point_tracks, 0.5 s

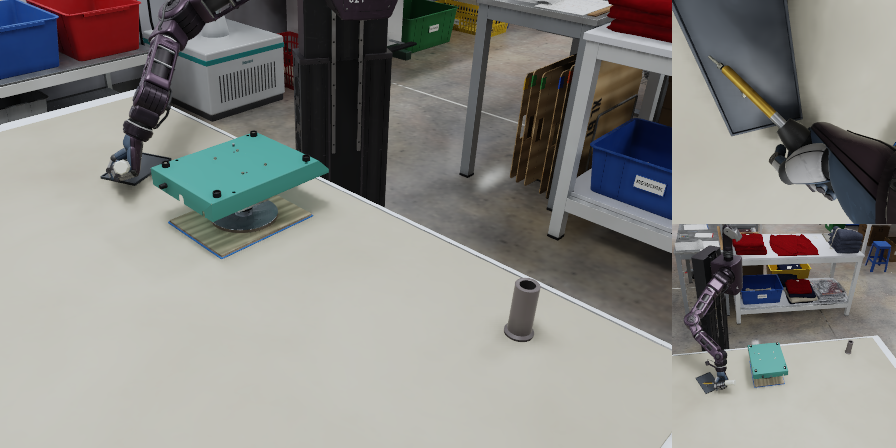R -516 -106 1468, -87 49 -9, 44 84 32, 0, tips 30 53 86, 17 31 58, 5 30 58, -8 27 54, -19 25 52. Base. Camera 705, 1 -86 -51
0: (150.7, 149.5, 1.479)
1: (99.9, 171.4, 1.465)
2: (104.9, 179.1, 1.472)
3: (0.030, 0.053, 0.086)
4: (0.017, 0.031, 0.058)
5: (0.005, 0.030, 0.058)
6: (-0.008, 0.027, 0.054)
7: (-0.019, 0.025, 0.052)
base: (0.000, 0.000, 0.000)

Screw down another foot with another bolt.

0: (150.2, 146.4, 1.492)
1: (100.0, 168.3, 1.478)
2: (104.9, 176.0, 1.484)
3: (0.029, 0.056, 0.085)
4: (0.018, 0.039, 0.049)
5: (0.005, 0.039, 0.048)
6: (-0.009, 0.037, 0.045)
7: (-0.018, 0.033, 0.038)
